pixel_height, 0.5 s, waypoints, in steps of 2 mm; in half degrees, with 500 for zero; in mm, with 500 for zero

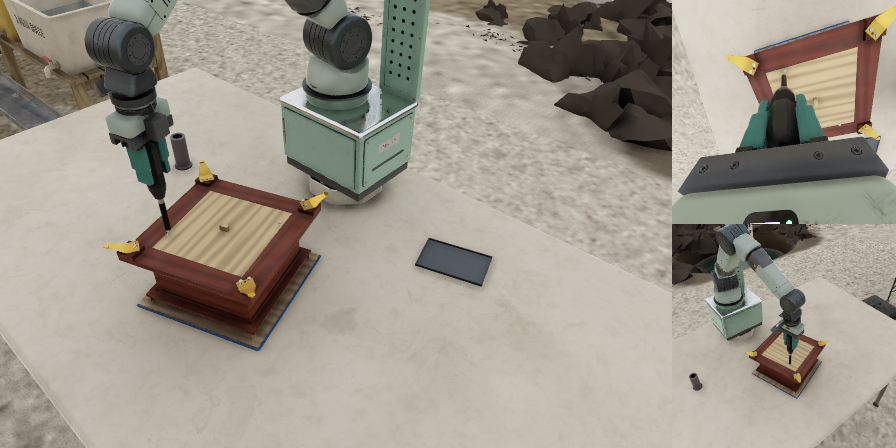R -318 529 775, 0 100 0, 47 0 88, 32. Camera 1583, 0 64 77, 100 0 0

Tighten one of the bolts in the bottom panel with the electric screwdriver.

R152172523500500500468
